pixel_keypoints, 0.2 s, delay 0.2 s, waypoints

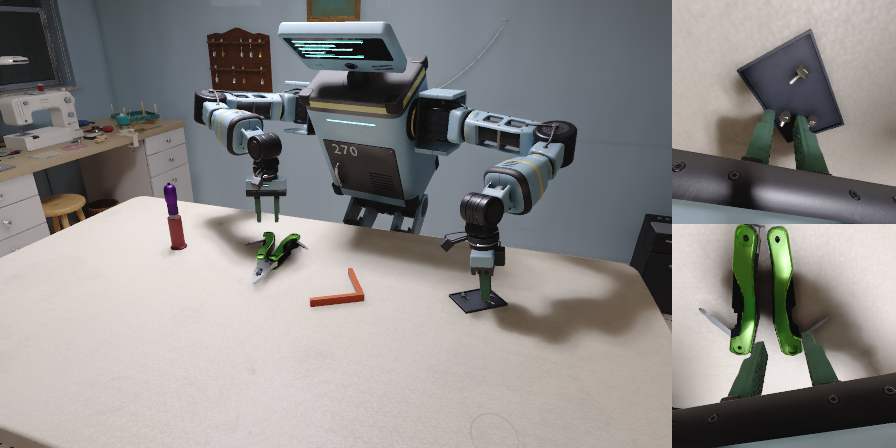R -197 -18 1269, -2 91 40, -100 2 -9, 38. L 354 161 1038, 16 93 34, 38 -38 85, 22. Base. Camera 601, 0 -91 -40

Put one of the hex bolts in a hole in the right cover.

R430430500442489500421489500 L645541505648602505646616506 B500501500
